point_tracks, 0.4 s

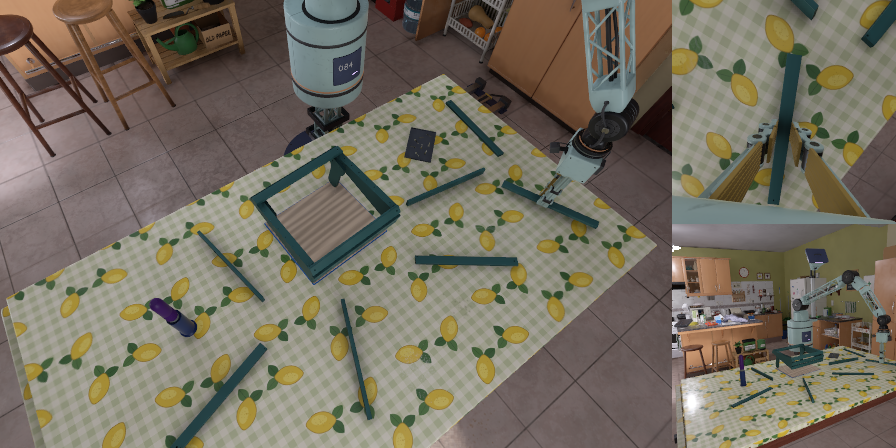R 680 -88 1207, 1 50 86, 53 -74 42, 25. Base. Camera 1050, 0 -50 -87
0: (565.3, 172.8, 1.104)
1: (543.7, 200.7, 1.198)
2: (547.7, 190.9, 1.217)
base: (0.000, 0.000, 0.000)

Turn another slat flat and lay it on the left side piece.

0: (573.1, 155.0, 1.030)
1: (550.6, 183.0, 1.131)
2: (552.2, 178.2, 1.139)
